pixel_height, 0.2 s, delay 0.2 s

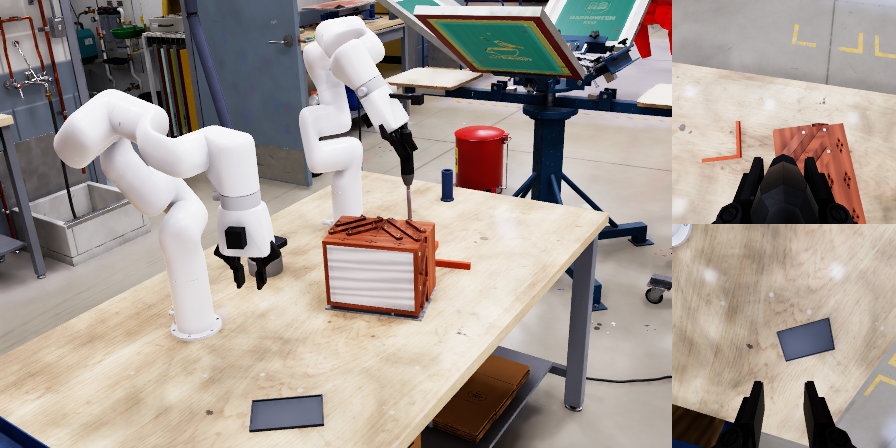R -209 617 1229, 0 100 0, 97 0 -23, 34. L 134 507 1660, 46 86 -24, -46 0 -89, 34. Camera 907, -3 39 92, 100 7 0

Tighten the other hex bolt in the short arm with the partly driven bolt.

L403145399500500502466
